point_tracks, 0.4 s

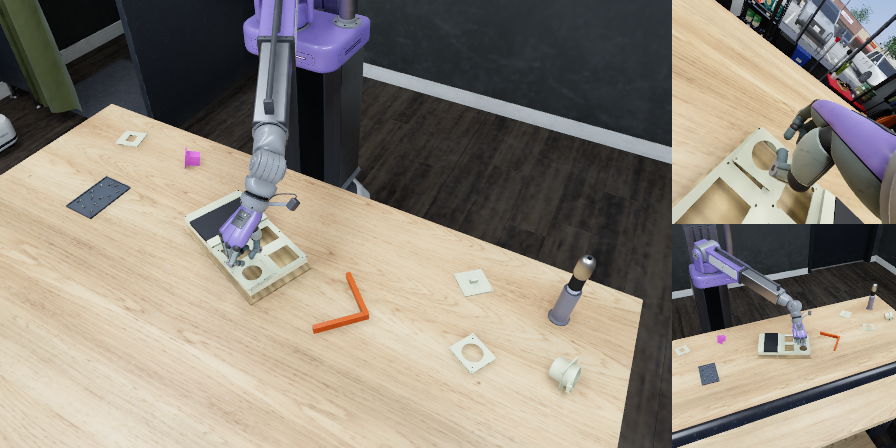R -207 89 1233, 1 75 66, -62 52 -58, 2, tips 18 32 104, 18 63 105, 7 35 84, -8 31 76, -18 31 67. Base. Camera 1021, 1 -71 -71
0: (239.0, 222.7, 1.153)
1: (248.9, 259.0, 1.239)
2: (242.1, 264.3, 1.226)
3: (0.018, 0.032, 0.104)
4: (0.018, 0.063, 0.105)
5: (0.007, 0.035, 0.084)
6: (-0.008, 0.031, 0.076)
7: (-0.018, 0.031, 0.067)
base: (0.000, 0.000, 0.000)

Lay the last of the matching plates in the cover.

0: (240.7, 220.1, 1.147)
1: (250.2, 254.0, 1.239)
2: (243.6, 259.8, 1.226)
4: (0.018, 0.063, 0.104)
5: (0.007, 0.036, 0.086)
6: (-0.008, 0.031, 0.078)
7: (-0.018, 0.033, 0.071)
